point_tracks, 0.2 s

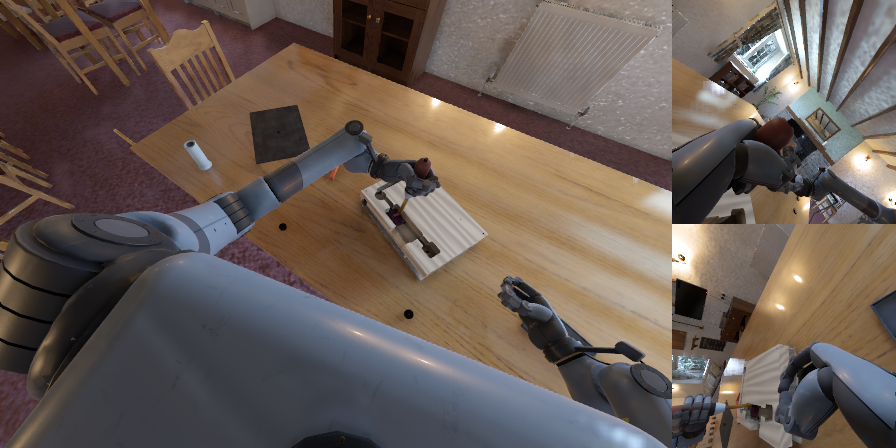R 378 135 522, -75 -59 30, 55 -28 79, 0, tips 18 39 107, 24 50 109, 6 43 72, -13 41 64. L 213 -62 512, 33 82 -46, -94 31 -12, 0, tips 38 -59 104, 24 -37 71, 6 -35 70, -12 -32 64. Base. Head 21 62. Camera 647, 0 -47 -88
0: (554.4, 320.0, 0.486)
1: (500.2, 284.3, 0.515)
2: (500.0, 280.0, 0.530)
3: (0.018, 0.039, 0.107)
4: (0.024, 0.050, 0.109)
5: (0.006, 0.043, 0.072)
6: (-0.013, 0.041, 0.064)
10: (404.7, 158.4, 0.568)
11: (425.8, 196.7, 0.511)
12: (433.8, 194.1, 0.514)
13: (0.038, -0.059, 0.104)
14: (0.024, -0.037, 0.071)
15: (0.006, -0.035, 0.070)
16: (-0.012, -0.032, 0.064)
base: (0.000, 0.000, 0.000)
head: (0.366, 1.086)

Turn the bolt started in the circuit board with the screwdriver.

0: (554.5, 320.2, 0.486)
1: (500.2, 284.4, 0.514)
2: (500.0, 280.1, 0.530)
3: (0.018, 0.040, 0.107)
4: (0.024, 0.050, 0.108)
10: (404.3, 158.8, 0.568)
11: (425.3, 197.4, 0.512)
12: (433.3, 194.8, 0.514)
13: (0.036, -0.064, 0.102)
14: (0.024, -0.044, 0.056)
15: (0.008, -0.045, 0.056)
16: (-0.012, -0.044, 0.054)
